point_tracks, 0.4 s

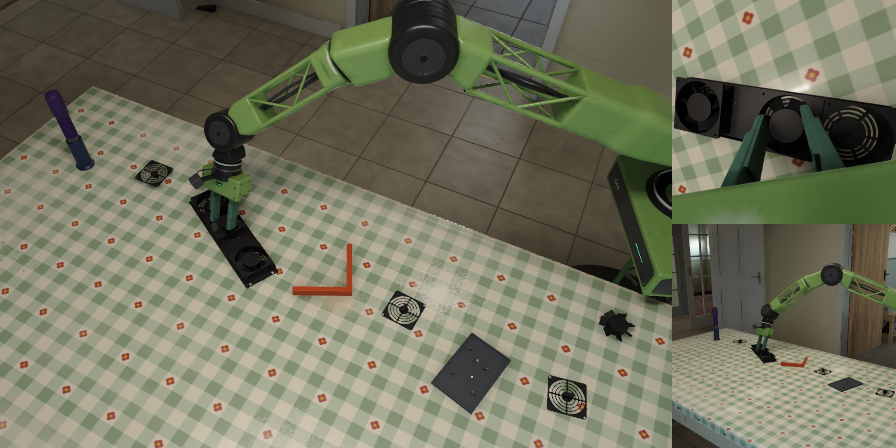R -272 0 1355, -17 87 46, -83 -38 41, 41. Base. Camera 1084, 0 -63 -78
0: (225.5, 177.6, 1.300)
1: (231.2, 227.9, 1.343)
2: (212.1, 218.2, 1.368)
base: (0.000, 0.000, 0.000)

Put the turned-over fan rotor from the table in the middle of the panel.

0: (225.2, 178.3, 1.302)
1: (229.5, 227.8, 1.346)
2: (213.4, 219.8, 1.368)
